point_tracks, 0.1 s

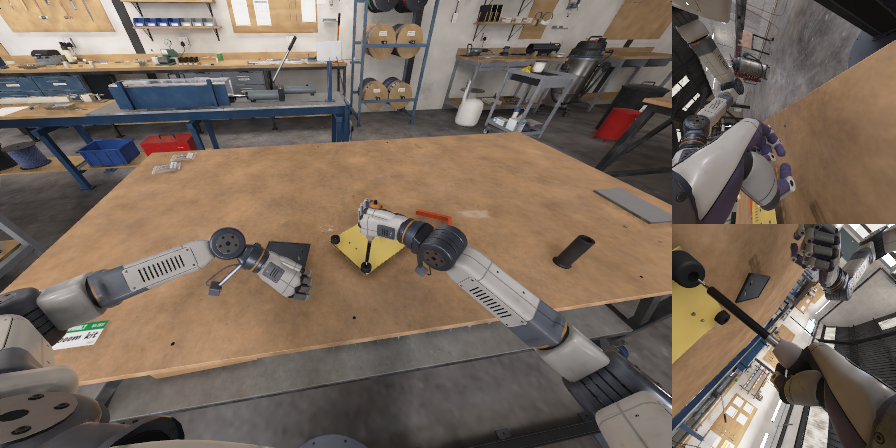R 83 -45 600, -14 -62 77, -98 18 -4, 0, tips 35 64 103, 20 38 67, 5 37 67, -9 33 63, -22 31 61. L -87 168 595, 42 35 84, -72 -43 54, 3, tips 18 -34 106, 18 -60 108, 7 -44 74, -10 -40 66, -21 -39 60. Base. Head 12 42. Camera 580, 0 -74 -67
0: (379.1, 236.2, 0.508)
1: (369.6, 205.6, 0.600)
2: (362.3, 206.9, 0.600)
3: (0.035, 0.064, 0.103)
4: (0.020, 0.038, 0.067)
5: (0.005, 0.037, 0.067)
6: (-0.009, 0.033, 0.063)
7: (-0.022, 0.031, 0.061)
10: (272.7, 279.8, 0.495)
11: (299.3, 283.6, 0.602)
12: (304.9, 288.6, 0.589)
13: (0.018, -0.034, 0.106)
14: (0.018, -0.060, 0.108)
15: (0.007, -0.044, 0.074)
16: (-0.010, -0.040, 0.066)
17: (-0.021, -0.039, 0.060)
base: (0.000, 0.000, 0.000)
head: (0.206, 0.731)

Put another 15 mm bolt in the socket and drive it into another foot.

0: (379.0, 237.5, 0.509)
1: (369.6, 206.7, 0.602)
2: (362.3, 208.0, 0.601)
3: (0.035, 0.066, 0.102)
4: (0.021, 0.047, 0.057)
5: (0.005, 0.046, 0.058)
6: (-0.010, 0.043, 0.053)
7: (-0.022, 0.039, 0.046)
10: (272.6, 279.8, 0.495)
11: (299.4, 283.6, 0.601)
12: (304.9, 288.6, 0.589)
13: (0.018, -0.034, 0.107)
15: (0.007, -0.043, 0.074)
17: (-0.021, -0.039, 0.059)
head: (0.205, 0.731)
